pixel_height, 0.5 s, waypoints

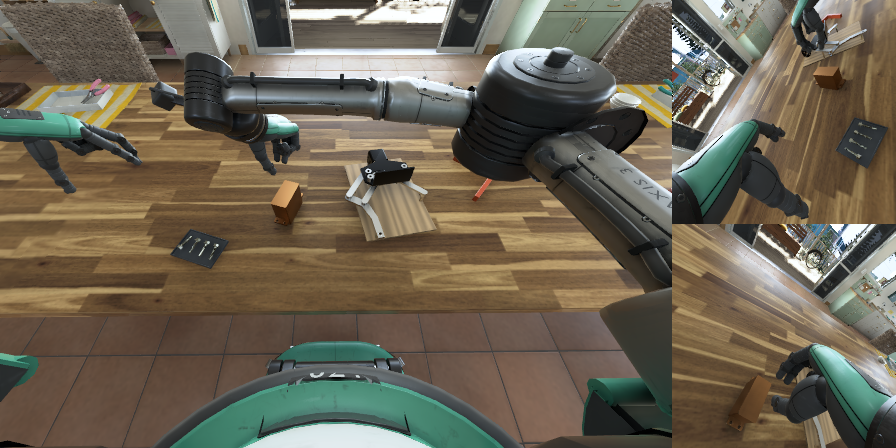R -127 331 370, 0 100 1, 31 -1 95, 23, tips 14 28 124, 23 66 125, 6 66 125, -10 40 66, -22 39 59. L -458 314 325, -1 100 0, -70 -1 -72, 96, tips 15 11 123, 24 -105 125, 7 -104 126, -10 -41 66, -21 -39 59. Base. Head -1 49. Camera 507, 0 84 54, 100 0 0

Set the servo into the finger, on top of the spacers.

R278171151500500500517t501490500i500509500m501510500r500500500l500500500 L101171192t500500500i500499500r500500500l500500499 B500500500
